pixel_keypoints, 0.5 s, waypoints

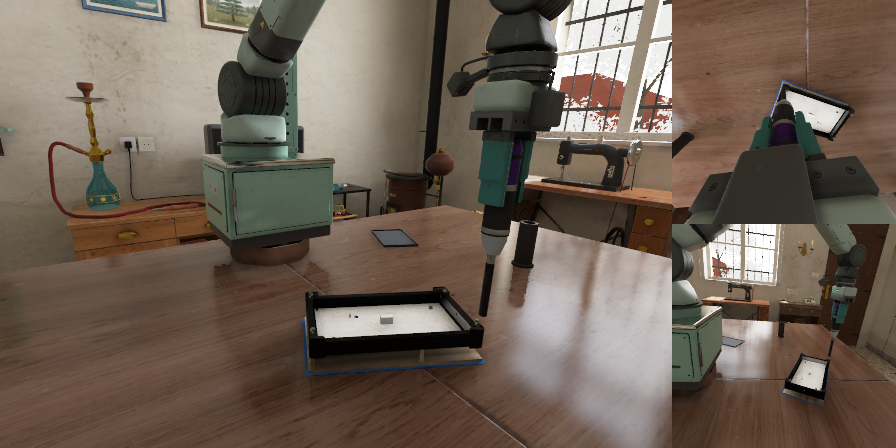R 200 -37 425, -2 96 27, -80 15 -59, 32. Camera 307, 2 -96 -27

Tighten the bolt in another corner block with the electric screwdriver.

R671302518666454507648460522
